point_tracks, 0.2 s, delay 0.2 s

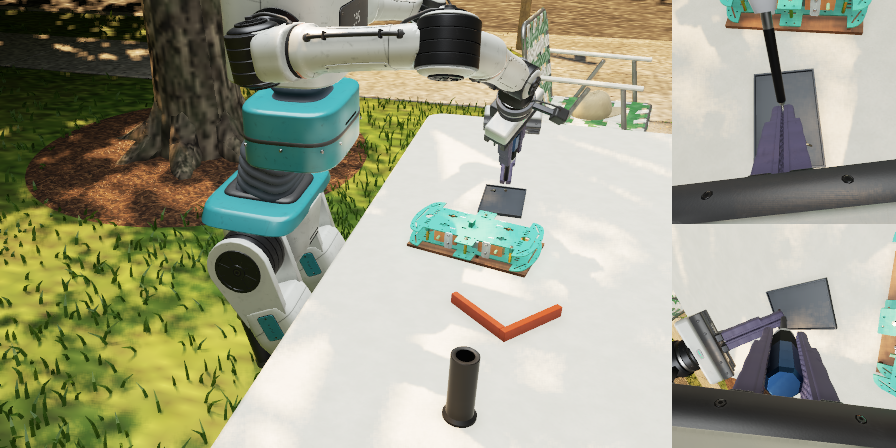R 365 -149 1347, 19 41 89, -64 74 -20, 28. L 390 -106 1478, -16 97 -17, -96 -11 24, 2. Base. Camera 658, -1 -88 -47
0: (512.5, 120.5, 1.240)
1: (515.8, 143.8, 1.352)
2: (502.6, 160.2, 1.342)
10: (510.5, 127.6, 1.498)
11: (499.9, 176.6, 1.480)
12: (509.5, 177.5, 1.475)
base: (0.000, 0.000, 0.000)

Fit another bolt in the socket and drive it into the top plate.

0: (511.6, 120.8, 1.242)
1: (510.1, 144.0, 1.356)
2: (507.8, 159.6, 1.343)
10: (510.4, 127.5, 1.498)
11: (500.2, 176.5, 1.480)
12: (509.1, 177.3, 1.475)
